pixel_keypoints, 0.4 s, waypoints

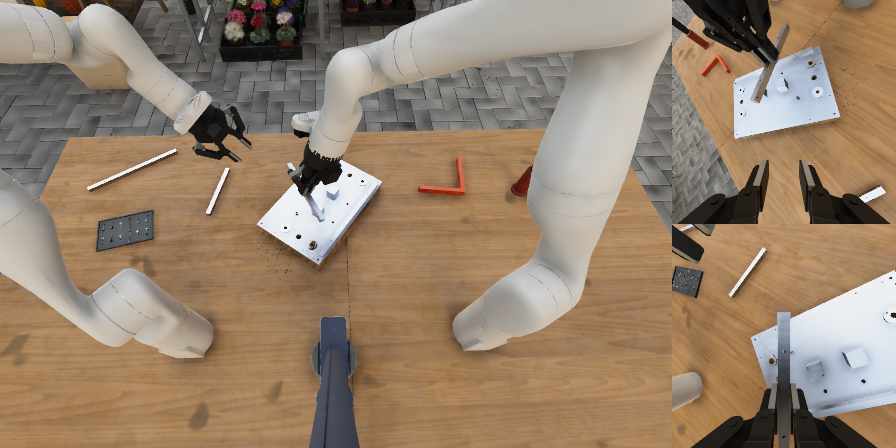R -65 -87 756, -34 48 81, 79 -32 52, 10. L -230 -178 770, 50 41 76, -63 77 0, 32. Camera 808, 0 -49 -87

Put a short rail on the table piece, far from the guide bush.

R446453527448500538454492528 L333345570365407560375383581
